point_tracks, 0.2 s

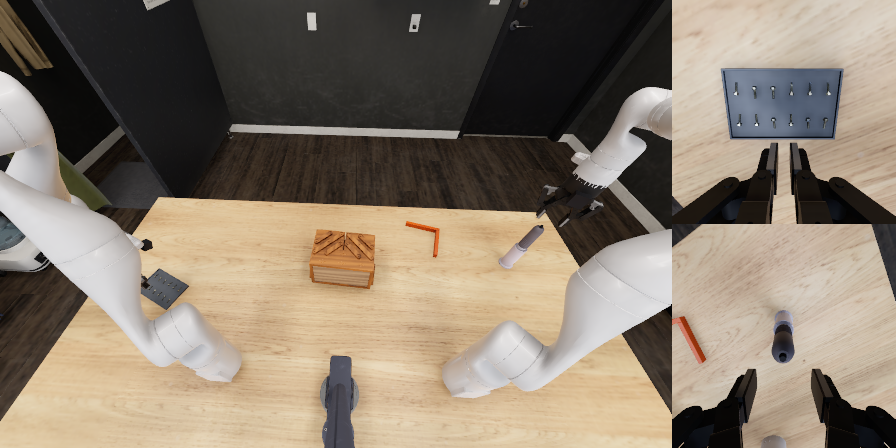R 626 -24 736, 0 64 77, 84 42 -35, 50. L -606 181 795, 0 64 77, 89 35 -29, 11. Camera 1581, 0 -64 -77
0: (583.9, 183.0, 0.644)
1: (539.0, 209.7, 0.748)
2: (566.4, 219.8, 0.724)
10: (114.3, 261.0, 0.703)
11: (143.3, 283.3, 0.791)
12: (136.8, 279.2, 0.799)

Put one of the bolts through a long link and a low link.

0: (583.9, 183.0, 0.644)
1: (538.9, 209.7, 0.748)
2: (566.4, 219.7, 0.724)
10: (115.1, 261.4, 0.709)
11: (143.7, 283.7, 0.796)
12: (137.1, 279.8, 0.805)
